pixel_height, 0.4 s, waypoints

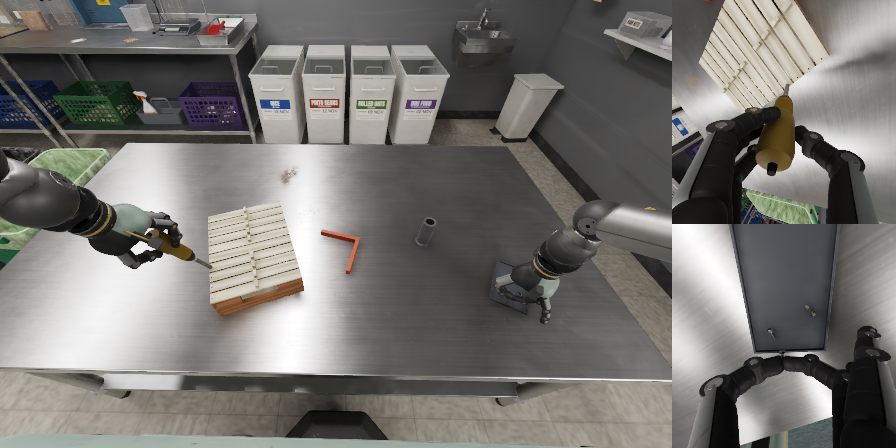R 470 664 319, -3 100 0, 89 2 -46, 0, tips 0 -9 129, 23 87 142, 0 5 130, -23 82 143. L -368 447 335, 5 93 37, -41 36 -84, 30, tips 0 19 144, 23 -13 144, 0 -29 146, -23 -14 145. Base. Camera 695, 0 75 66, 100 0 0

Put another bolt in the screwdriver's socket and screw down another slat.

R484299054491577508500t500505497i500502499m500492494r500497501 L149253251517500492485t500474488i500505498m500533487r500506497 B500500500
